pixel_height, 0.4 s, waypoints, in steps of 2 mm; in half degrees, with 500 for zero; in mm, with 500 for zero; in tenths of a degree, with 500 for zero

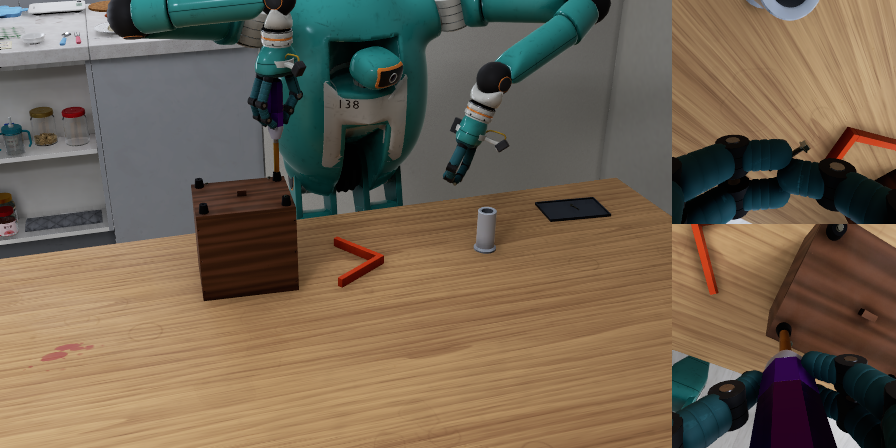R -123 577 1617, -4 100 -2, -75 -4 -66, 21, tips 0 -19 145, 12 18 146, -12 20 146. L 232 752 1693, -37 92 -14, -32 -27 -91, 0, tips 0 5 129, 12 -4 130, -12 -4 130. Base. Camera 1650, -1 45 89, 100 1 0

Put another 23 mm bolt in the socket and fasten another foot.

R276119535501500500485t500527487i500480492m500477491 L410177464474550504500t500499499i500501499m500502499
